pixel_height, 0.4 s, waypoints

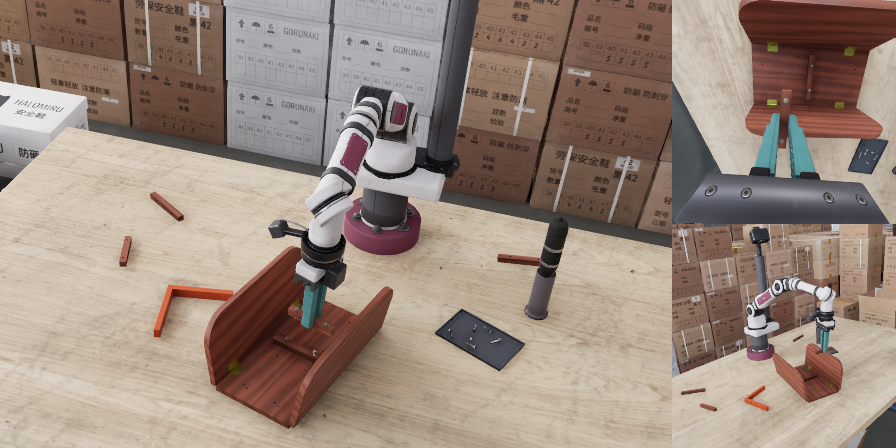R 29 1006 1110, -6 100 7, 56 -2 83, 12. Camera 1195, 4 59 81, 100 -7 0

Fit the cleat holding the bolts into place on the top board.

R268351117500495501488
